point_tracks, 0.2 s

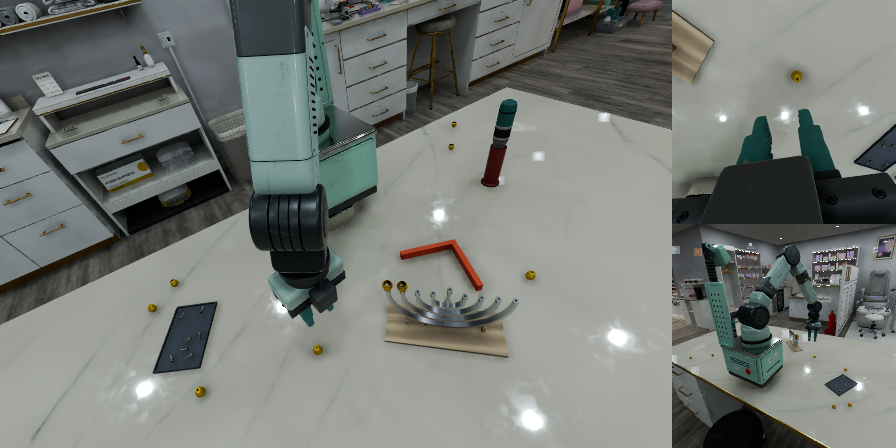R -32 138 494, 7 65 76, -77 52 -37, 29. Camera 1330, -15 -72 -68
0: (304.6, 268.3, 0.403)
1: (327.1, 298.6, 0.503)
2: (303.1, 317.4, 0.485)

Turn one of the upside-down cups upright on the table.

0: (267.6, 282.3, 0.414)
1: (301.6, 314.1, 0.507)
2: (274.2, 328.4, 0.496)
